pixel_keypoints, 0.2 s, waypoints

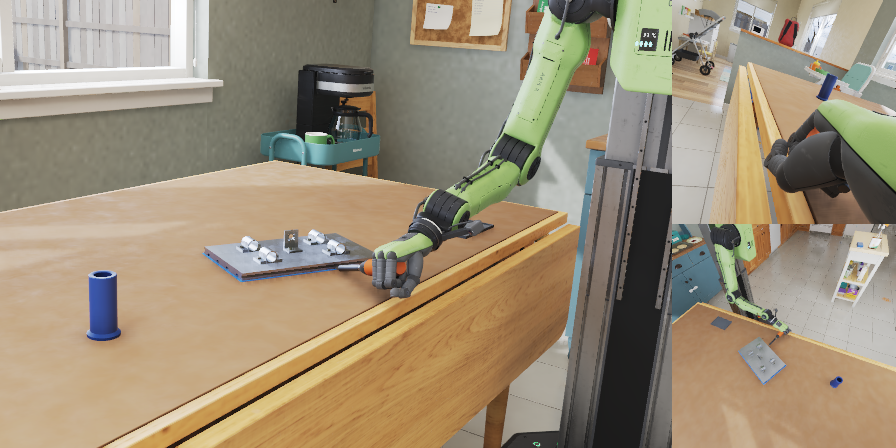R 97 136 1360, -18 96 -20, -77 -26 -58, 0, tips 35 65 102, 20 40 66, 6 38 66, -10 35 60. Base. Camera 466, 5 -97 -25

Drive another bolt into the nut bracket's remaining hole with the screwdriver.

R573513509565615503556609502t499500500i501507491m500508492r499507494 B500500500
